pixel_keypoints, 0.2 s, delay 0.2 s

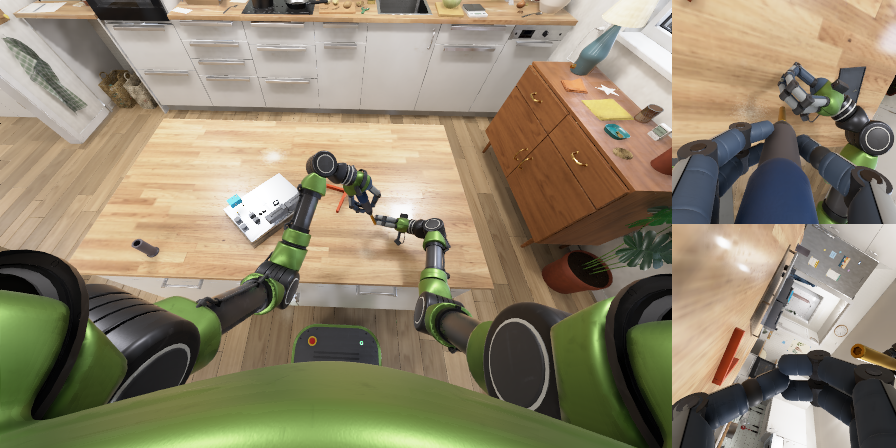R 154 -20 921, -97 -21 13, -14 1 -99, 0, tips 0 -5 127, 12 4 129, -12 4 129. L 109 -64 780, 39 54 75, 92 -28 -27, 19, tips 0 17 145, 12 -17 146, -12 -19 146. Base. Camera 876, 0 -50 -87

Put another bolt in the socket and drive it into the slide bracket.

R565500500t500502499i500499499m500499499 L519429516533464518526468509t500473486i500521491m500527488 B500500500
